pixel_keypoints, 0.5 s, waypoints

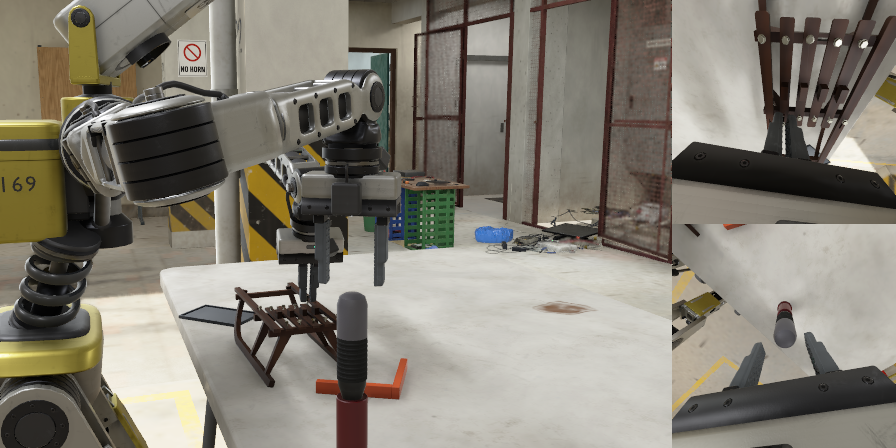R 18 60 862, 0 99 16, 98 3 -19, 56. L -50 124 1286, -5 90 43, -99 2 -17, 6. Base. Camera 447, 0 -99 -16

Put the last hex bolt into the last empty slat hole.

L473515500466606501477605500
